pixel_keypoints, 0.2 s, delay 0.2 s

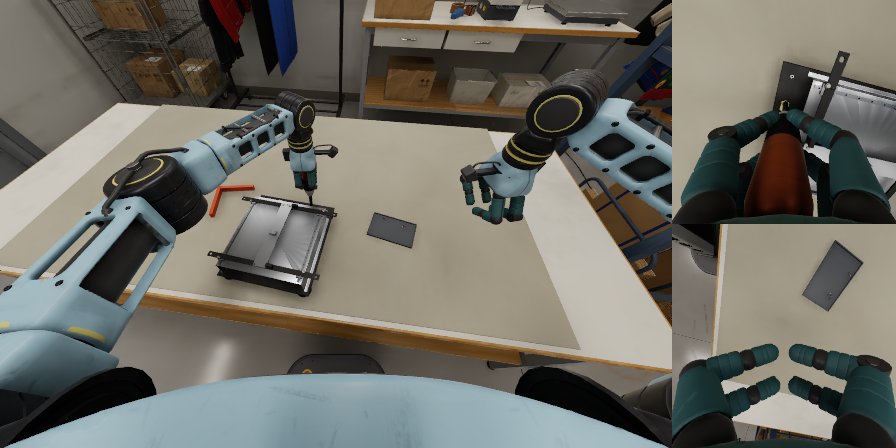R 300 -30 474, 0 57 82, -17 -81 56, 8, tips 19 -12 109, 19 12 109, -19 12 109, -19 -12 109. L -84 -120 667, 2 55 83, 1 83 -55, 5, tips 21 10 128, 19 -11 129, -19 -2 129, -19 7 130. Base. Head 0 55. Camera 624, 0 -57 -82

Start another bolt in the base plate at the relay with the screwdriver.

R676411501644487497635468504t500501500i500500500m500500500r500500500 L465390506471442508471437501t497485492i500527483m500526481r500469479 B500500500
